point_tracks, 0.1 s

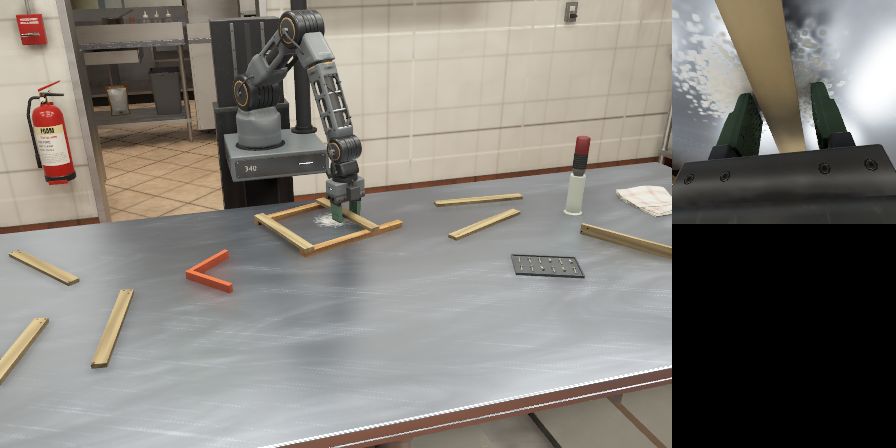R 28 -26 1633, 3 92 38, 83 -24 51, 48. Base. Camera 638, -2 -92 -40
0: (343.9, 172.3, 1.587)
1: (334.8, 216.4, 1.616)
2: (354.9, 210.8, 1.650)
base: (0.000, 0.000, 0.000)

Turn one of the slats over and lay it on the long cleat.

0: (343.8, 166.7, 1.581)
1: (334.7, 211.1, 1.610)
2: (354.9, 205.5, 1.644)
